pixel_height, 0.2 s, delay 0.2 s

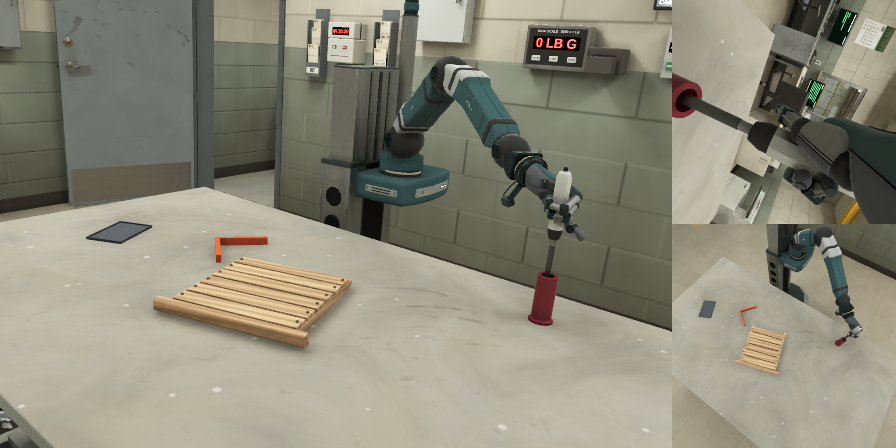R 410 287 1018, -38 38 -84, 91 -3 -42, 0, tips 66 96 79, 21 32 70, 5 33 58. Base. Camera 501, 2 29 96, 100 -6 0

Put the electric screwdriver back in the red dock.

R552226206t498500502i500503493m500505496 B500500500
